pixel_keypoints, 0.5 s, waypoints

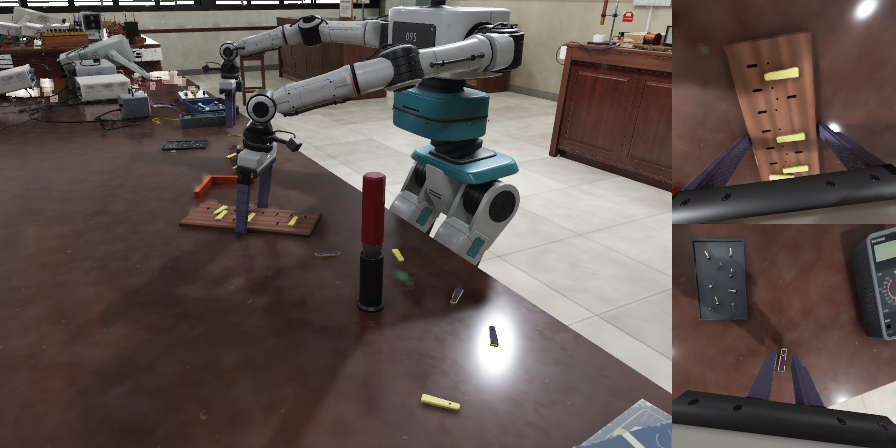R -390 -373 1931, -7 90 42, 6 -42 90, 27. L -195 -20 1214, -15 89 43, -21 40 -89, 128. Base. Camera 489, 0 -91 -40

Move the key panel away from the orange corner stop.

R394301500393352500396347500 L421409498405497504426467492
